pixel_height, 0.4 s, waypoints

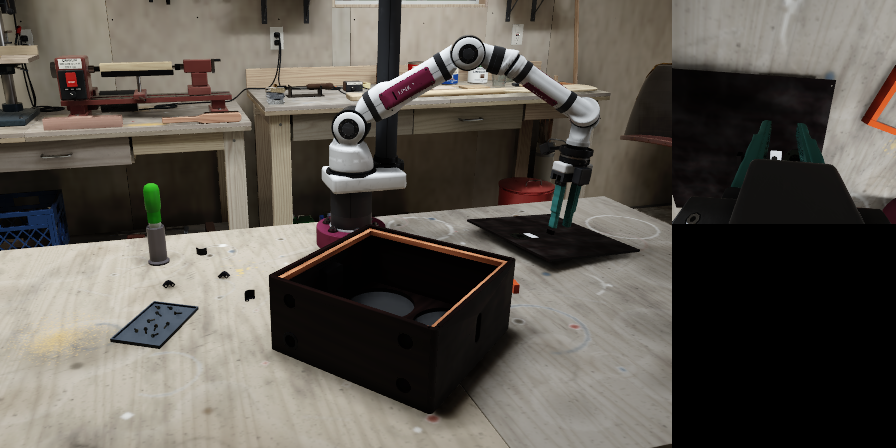R 508 463 1286, -9 100 -2, -91 -10 -41, 30. Camera 553, 0 34 94, 100 0 0

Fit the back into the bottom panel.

R552218057498497500500
